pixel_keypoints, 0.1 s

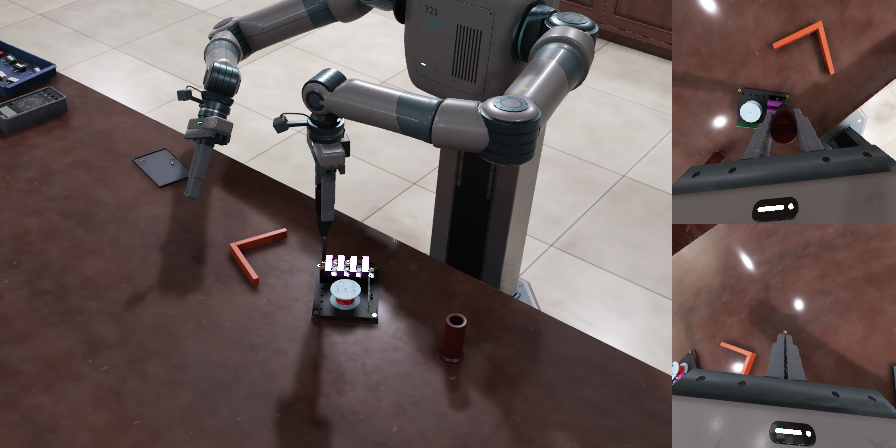R -313 -68 1972, -24 97 -11, -58 -5 81, 2. L -22 -32 1799, -2 80 59, -23 -58 78, 37. Base. Camera 1217, 2 -80 -60

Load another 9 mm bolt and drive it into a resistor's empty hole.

R383378503374454499369455495 L488401502485468500490488504 B500500500
